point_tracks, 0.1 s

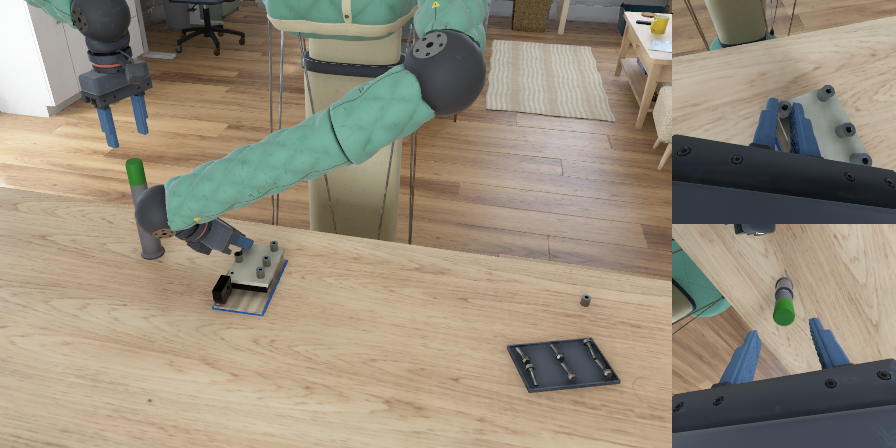R -373 -162 1067, 1 83 55, -56 46 -69, 56. L -182 32 1159, 51 25 82, 72 40 -57, 15. Base. Camera 721, 0 -83 -55
0: (112.2, 67.1, 1.000)
1: (143.1, 125.2, 1.093)
2: (109.2, 140.4, 1.041)
10: (198.6, 223.9, 1.060)
11: (247.2, 243.3, 1.149)
12: (235.9, 235.9, 1.169)
base: (0.000, 0.000, 0.000)

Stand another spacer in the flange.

0: (112.1, 67.2, 1.000)
1: (143.0, 125.3, 1.093)
2: (109.1, 140.5, 1.041)
10: (199.0, 224.9, 1.060)
11: (250.2, 245.8, 1.145)
12: (234.0, 235.1, 1.173)
